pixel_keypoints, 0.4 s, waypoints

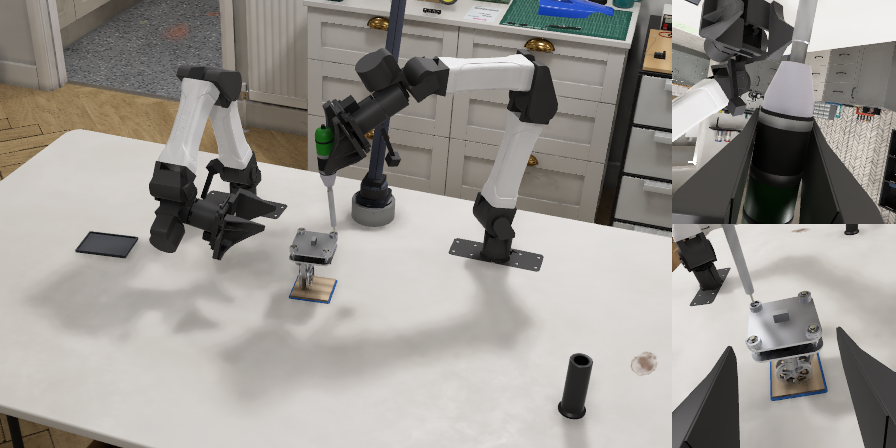R -141 -15 1880, 95 32 -6, -22 51 -83, 75. L -17 -112 1829, -83 56 5, 29 51 -81, 36. Camera 1150, 2 -85 -53

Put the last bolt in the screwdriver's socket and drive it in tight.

R372459500 L543364501495424503487407499
